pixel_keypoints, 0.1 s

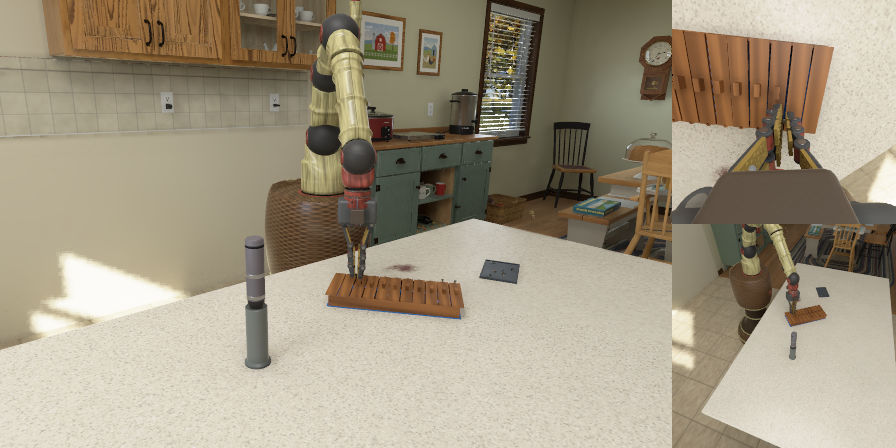R 51 112 1164, 0 96 27, -100 -2 4, 4. Base. Camera 474, 2 -96 -27

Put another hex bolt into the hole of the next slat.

R520490498523561498516561498
